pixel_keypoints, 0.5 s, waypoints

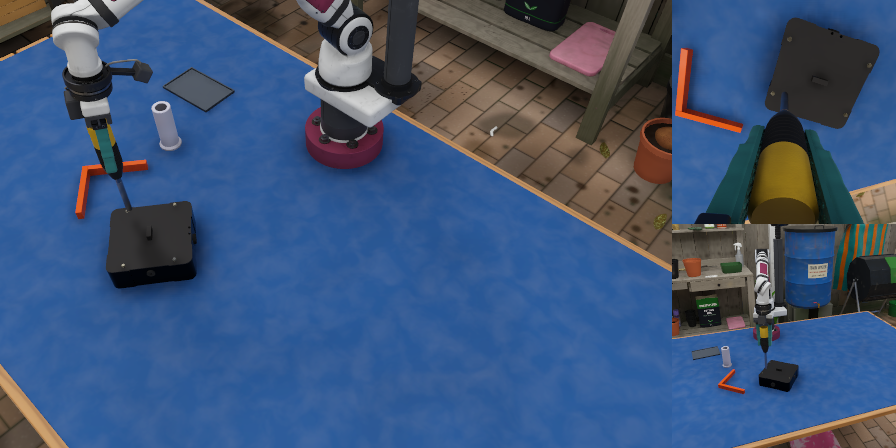R -386 -114 1080, -7 67 74, 35 71 -61, 36. Camera 961, 0 -64 -77

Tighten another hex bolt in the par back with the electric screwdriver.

R287346438297433429307440453
